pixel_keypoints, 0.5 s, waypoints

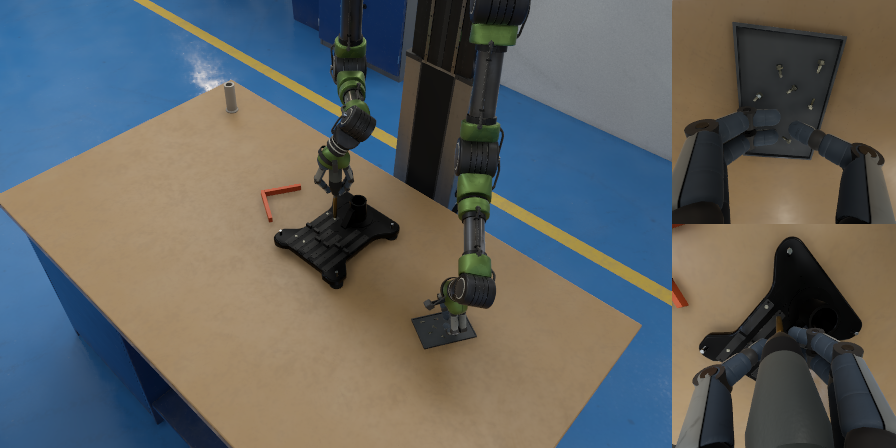R 1 -104 1744, 6 67 74, 99 -12 3, 19, tips 0 -23 144, 12 13 146, -12 13 146. L 295 261 1592, -2 70 71, -27 -69 67, 8, tips 0 13 130, 12 -12 131, -12 -12 131. Base. Camera 1330, 2 -70 -71

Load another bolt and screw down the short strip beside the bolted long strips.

R497390486496439487504438487t500523490i500483492m500481491 L617604500608642499611650502t500500500i500500500m500500500 B500500500
